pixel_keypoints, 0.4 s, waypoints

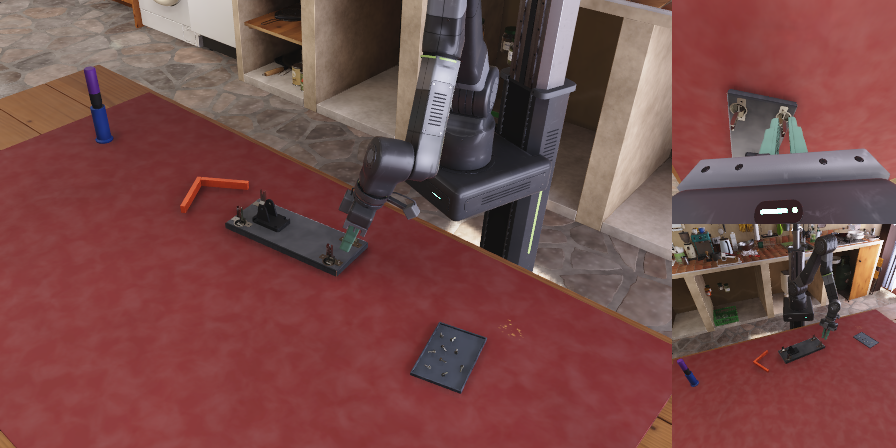R 23 38 1475, -33 71 62, -25 57 -78, 12. Base. Camera 971, 0 -81 -59

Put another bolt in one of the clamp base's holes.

R529484467533556459528570458 B500500500
